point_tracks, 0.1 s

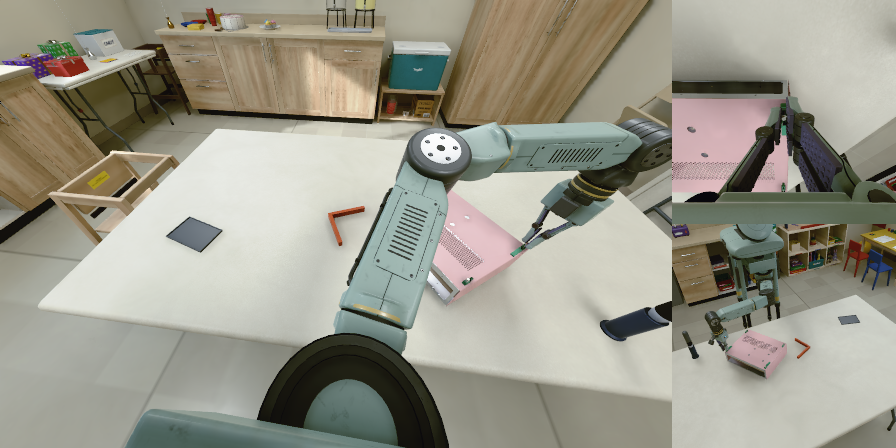R 488 37 556, -10 69 71, 47 67 -58, 5. Base. Camera 574, 0 -66 -75
0: (573.1, 201.1, 0.470)
1: (526.8, 234.6, 0.563)
2: (536.6, 241.6, 0.549)
base: (0.000, 0.000, 0.000)

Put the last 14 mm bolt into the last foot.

0: (572.7, 202.2, 0.471)
1: (527.4, 236.1, 0.562)
2: (535.3, 241.8, 0.551)
